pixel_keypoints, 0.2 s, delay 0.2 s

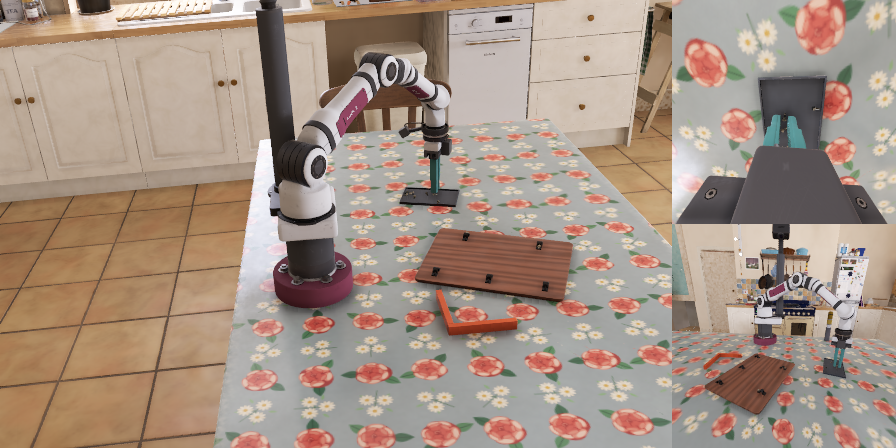R 265 -100 1887, 7 88 47, -37 46 -81, 10. Camera 819, -7 -89 -46

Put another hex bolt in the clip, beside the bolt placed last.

R592371498599432494596438494
